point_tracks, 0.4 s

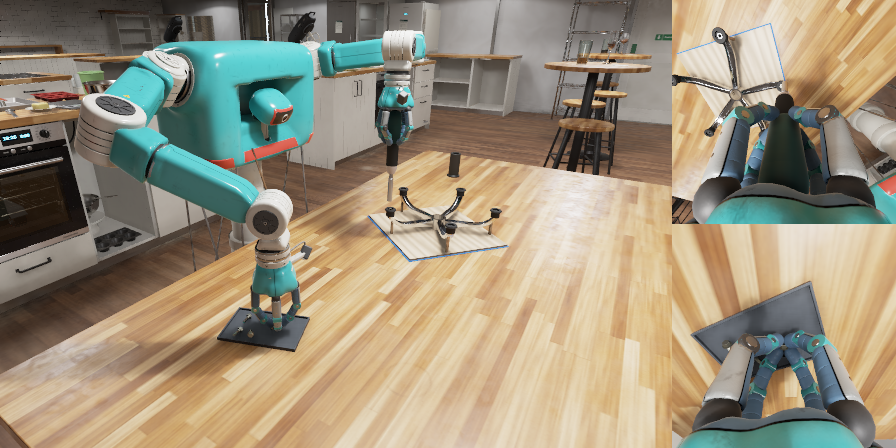R -108 179 791, 0 91 41, 16 40 -90, 7, tips 0 -10 123, 10 0 123, 0 10 123, -10 0 123. L 143 -207 1059, -1 94 34, -68 24 -69, 25, tips 0 16 122, 16 0 122, 0 -22 122, -23 0 122. Base. Camera 512, 0 -91 -41
0: (272.5, 262.9, 0.742)
1: (276.1, 315.5, 0.803)
2: (276.7, 324.2, 0.779)
3: (0.000, -0.010, 0.123)
4: (0.010, 0.000, 0.123)
5: (0.000, 0.010, 0.123)
6: (-0.010, 0.000, 0.123)
10: (395.6, 88.2, 1.018)
11: (387.4, 140.1, 1.043)
12: (398.1, 138.1, 1.074)
13: (0.000, 0.016, 0.122)
14: (0.016, 0.000, 0.122)
15: (0.000, -0.022, 0.122)
16: (-0.023, 0.000, 0.122)
base: (0.000, 0.000, 0.000)

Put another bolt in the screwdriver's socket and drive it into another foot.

0: (288.9, 235.1, 0.799)
1: (290.6, 287.1, 0.857)
2: (292.2, 292.5, 0.839)
3: (0.000, -0.007, 0.121)
4: (0.005, -0.001, 0.120)
5: (0.000, 0.005, 0.121)
6: (-0.004, -0.001, 0.119)
10: (388.7, 119.1, 1.078)
11: (376.8, 165.1, 1.070)
12: (385.8, 167.4, 1.087)
13: (-0.001, -0.003, 0.111)
14: (-0.011, -0.002, 0.104)
15: (-0.003, 0.011, 0.100)
16: (0.010, -0.002, 0.100)
